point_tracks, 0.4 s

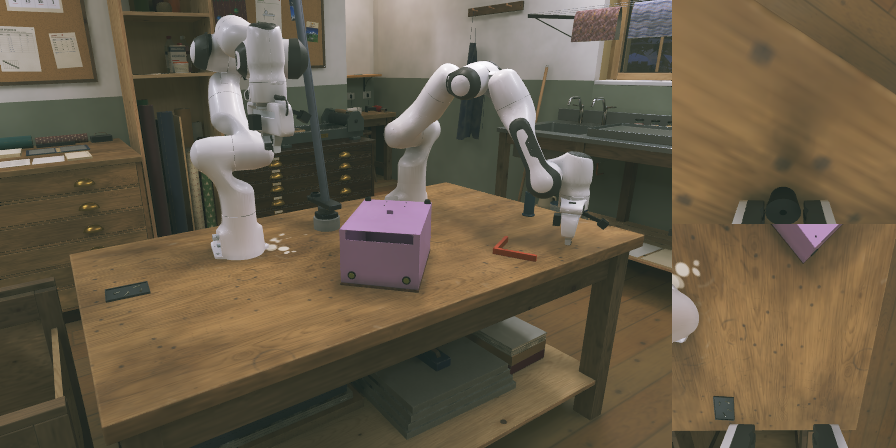R -159 -194 1204, 3 95 31, 51 26 -82, 36. L 769 50 1593, 3 95 32, -49 29 -82, 24. Camera 592, -3 -95 -32
0: (267.7, 95.9, 1.166)
1: (266.8, 144.1, 1.227)
2: (275.8, 146.9, 1.181)
10: (572.1, 203.2, 1.555)
11: (566.9, 240.2, 1.575)
12: (568.1, 236.0, 1.611)

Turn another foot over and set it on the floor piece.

10: (572.1, 202.9, 1.555)
11: (567.1, 239.5, 1.578)
12: (568.0, 236.1, 1.607)
